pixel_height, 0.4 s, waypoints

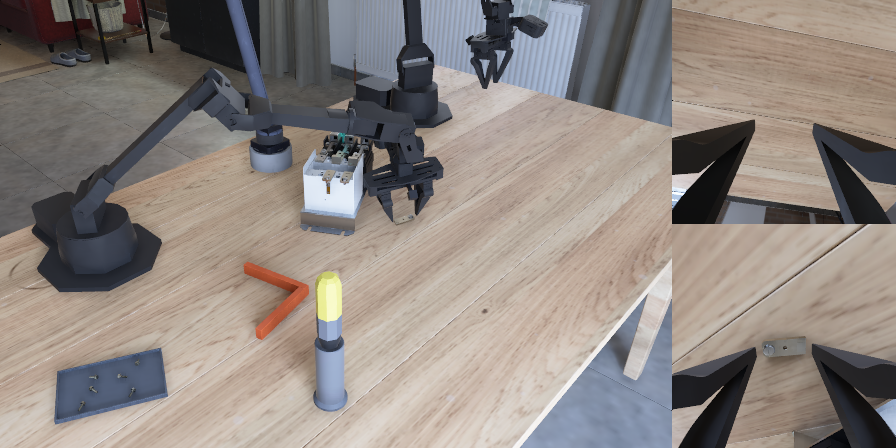R 130 642 1043, 6 98 19, -95 11 -28, 50. L 345 472 1327, 8 99 -10, 61 3 79, 52. Camera 664, 0 54 84, 100 1 0

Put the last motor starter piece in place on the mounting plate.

R402214017500500501501 L491080192
